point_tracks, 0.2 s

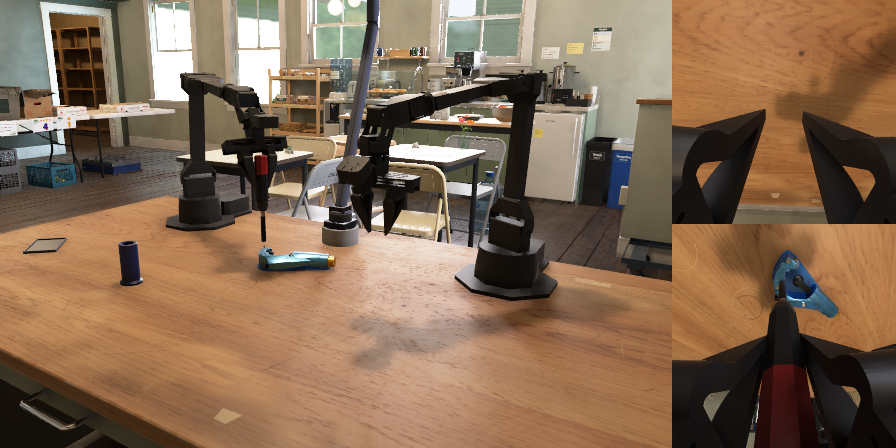R -171 -93 1289, 19 98 -8, 86 -13 49, 28. L 76 7 1031, -1 97 26, 84 15 -52, 34. Camera 450, 0 -96 -26
0: (251.5, 132.7, 1.299)
1: (251.3, 183.8, 1.277)
2: (270.4, 181.9, 1.301)
10: (378.4, 162.4, 1.000)
11: (389.1, 229.2, 1.018)
12: (363.6, 224.7, 1.045)

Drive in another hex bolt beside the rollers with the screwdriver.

0: (252.0, 131.9, 1.315)
1: (253.9, 182.2, 1.297)
2: (268.8, 180.7, 1.315)
10: (378.3, 162.4, 1.000)
11: (389.1, 229.3, 1.018)
12: (363.5, 224.8, 1.045)
